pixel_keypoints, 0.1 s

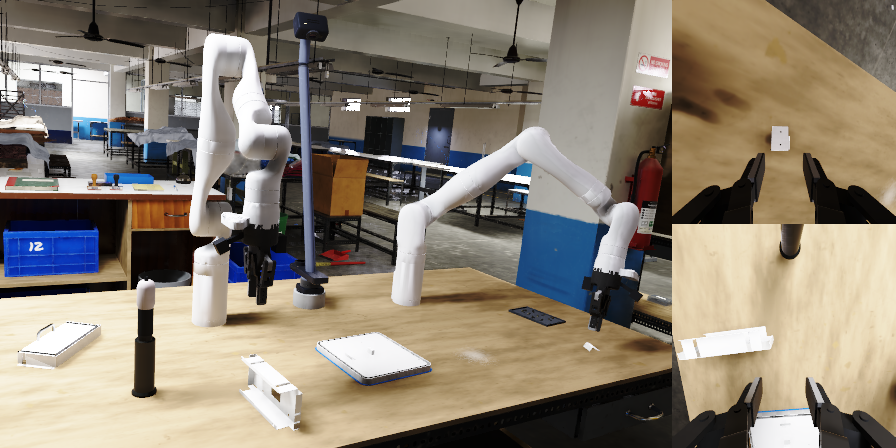R -166 139 1142, -8 98 18, -46 -19 87, 47. L 723 274 1510, -26 96 -6, -58 -21 -79, 41. Camera 551, 8 -98 -18

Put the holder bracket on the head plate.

R424514500426604500416590500 L767583500754645502759646498
